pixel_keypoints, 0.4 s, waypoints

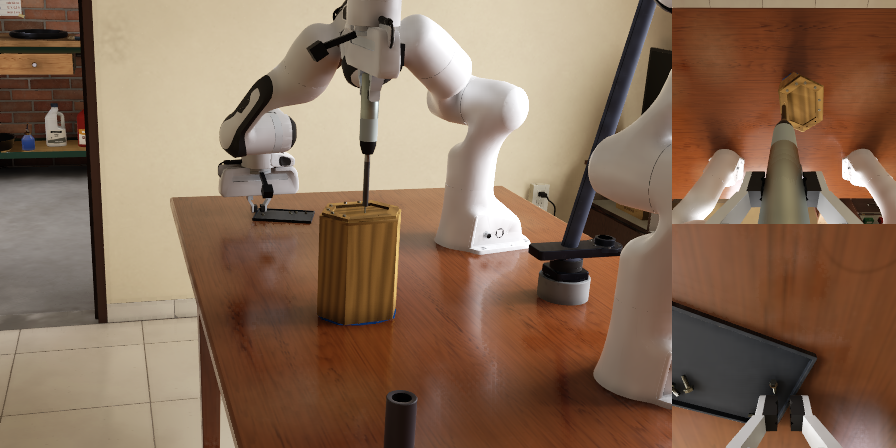R -196 -43 2187, -3 96 29, -95 6 -30, 10. L 57 -222 1443, -4 96 29, -25 -29 92, 31. Camera 626, 3 -96 -29

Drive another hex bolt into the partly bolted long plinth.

R422408500429475501415477500 L536191500529298497536304503
